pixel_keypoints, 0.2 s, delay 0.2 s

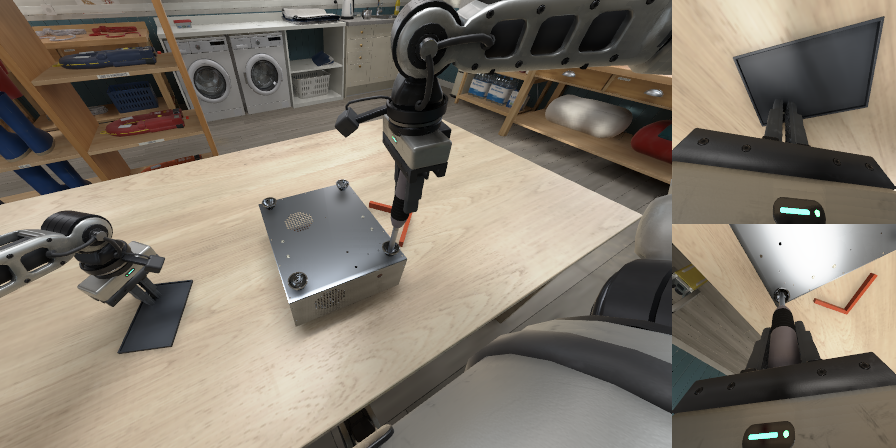R 114 -44 392, 13 68 72, -17 -70 69, 31. L -404 159 526, 0 71 71, -31 67 -67, 6. Base. Head -27 45. Camera 500, 0 -71 -71

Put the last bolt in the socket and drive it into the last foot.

R576356509570468534566456480 L285554491317609496324597488 B500500500
